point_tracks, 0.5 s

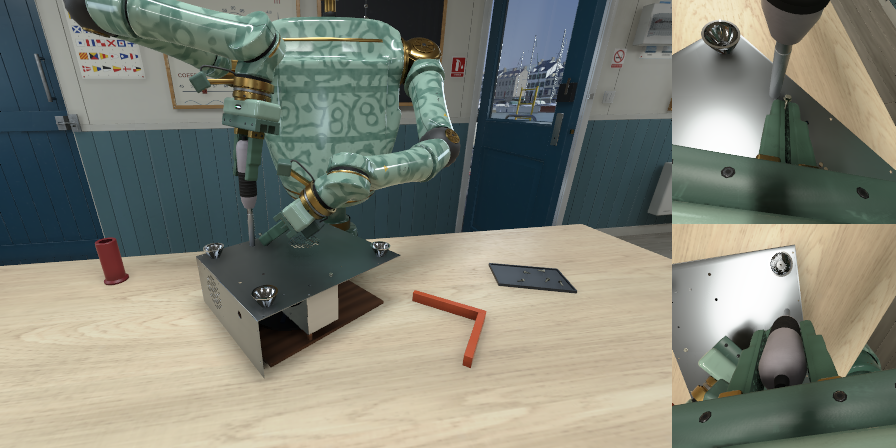R -163 -94 565, -17 95 26, -70 -30 64, 31. L -135 27 622, -75 51 41, 27 -33 91, 2. Base. Camera 364, -1 -94 -35
0: (250.9, 100.4, 0.534)
1: (252.0, 173.4, 0.549)
2: (237.2, 167.9, 0.582)
10: (310.4, 204.4, 0.573)
11: (269.1, 234.9, 0.632)
12: (264.0, 238.9, 0.612)
base: (0.000, 0.000, 0.000)

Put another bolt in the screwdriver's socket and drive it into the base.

0: (254.3, 102.3, 0.524)
1: (252.3, 175.8, 0.547)
2: (240.0, 170.0, 0.572)
10: (309.8, 211.9, 0.579)
11: (270.0, 242.3, 0.639)
12: (265.4, 246.2, 0.621)
